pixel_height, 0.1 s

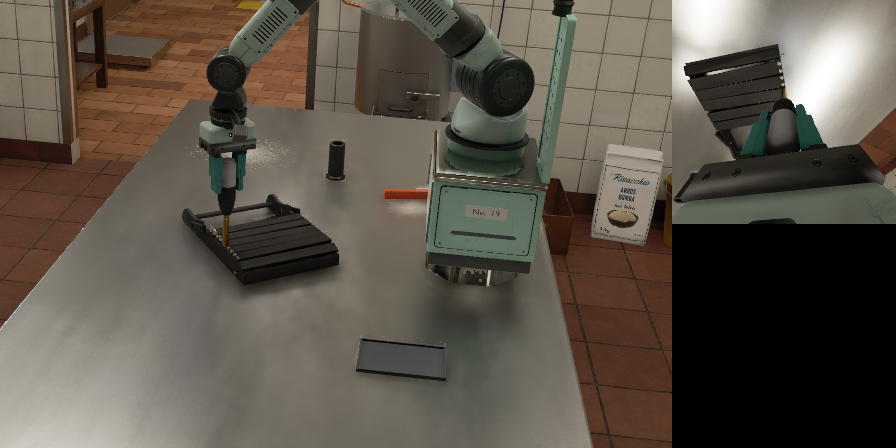R -166 703 1657, 0 100 -1, -86 -1 -51, 34. Camera 874, 3 42 91, 100 -6 0

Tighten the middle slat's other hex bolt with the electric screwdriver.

R227183171500500500466
